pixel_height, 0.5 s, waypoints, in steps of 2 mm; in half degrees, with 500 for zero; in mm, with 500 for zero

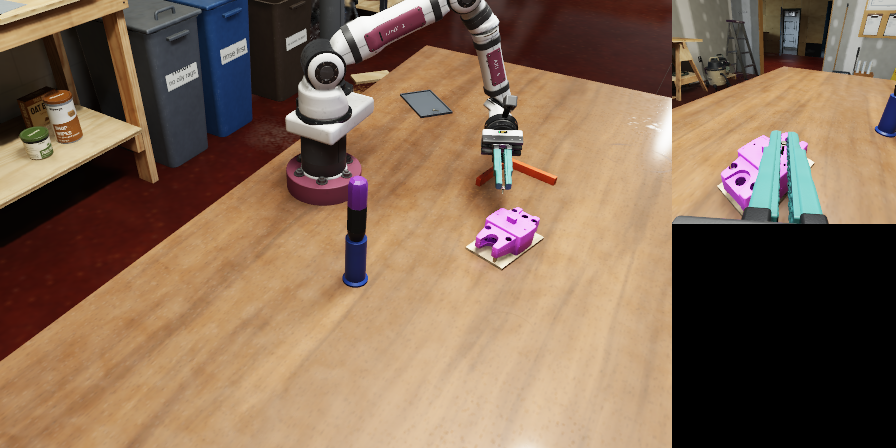R 331 655 993, -15 21 -97, -99 5 16, 6. Camera 1528, 0 61 79, 100 0 0

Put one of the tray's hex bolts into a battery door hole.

R501200421494498506494
